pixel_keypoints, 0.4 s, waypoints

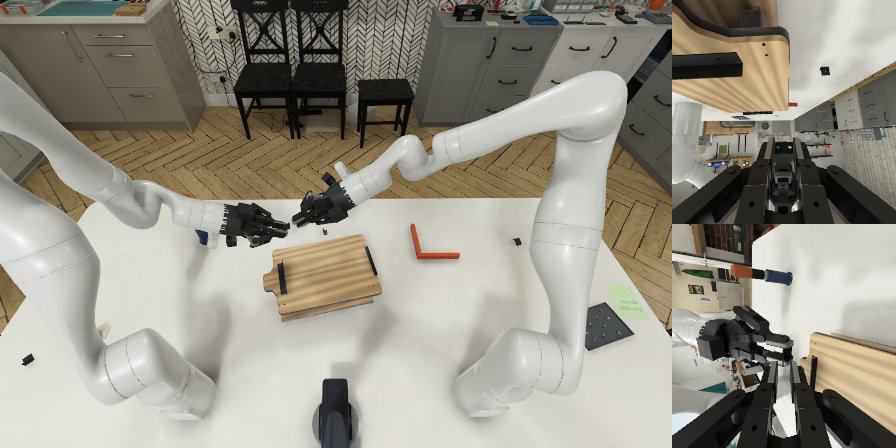R -87 -13 794, -84 45 31, 51 44 74, 14. L -155 13 809, 85 18 50, -19 -78 60, 19. Camera 1581, 0 -63 -77

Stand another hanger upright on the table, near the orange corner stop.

R495465508454493508462501508 L396494500441501493442511507
